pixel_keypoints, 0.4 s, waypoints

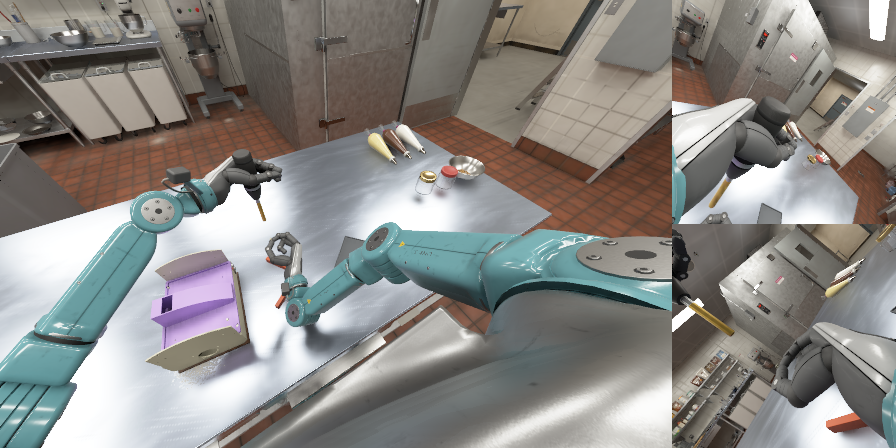R -190 45 645, -85 -49 20, 52 -66 55, 0, tips 19 40 106, 19 53 107, 7 45 64. L -130 -110 484, 95 -2 31, 22 77 -60, 0, tips 15 -43 122, 21 -47 125, 5 -40 122. Base. Head -31 49. Camera 673, 0 -66 -75

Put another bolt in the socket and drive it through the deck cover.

R467555500430527496437516503t500503499i501498499m500500500 L387437579443452552444442551t512470483i496533476m500507495 B500500500 E501500
